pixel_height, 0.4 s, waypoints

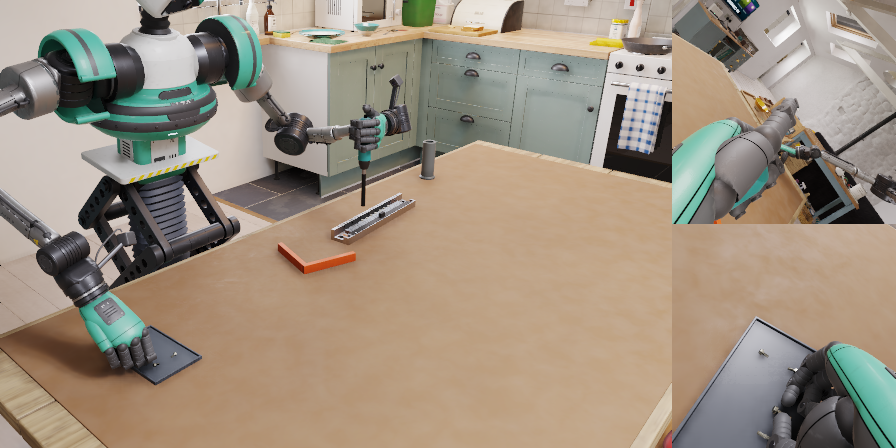R -335 658 899, 4 97 24, 77 12 -62, 0, tips 18 35 107, 18 58 107, 7 43 74, -10 40 66, -22 39 59. L 16 390 1442, -95 -4 -31, -31 2 95, 0, tips 65 -96 79, 22 -46 82, 5 -44 82, -12 -37 78, -29 -51 78. Base. Camera 658, 0 41 91, 100 -1 0

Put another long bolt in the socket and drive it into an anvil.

R137359000500500500499t500506500i501493500m500500500r500501499l500500500 L340124269500500499500t500500500i500499498m500500497r500499496l500500499
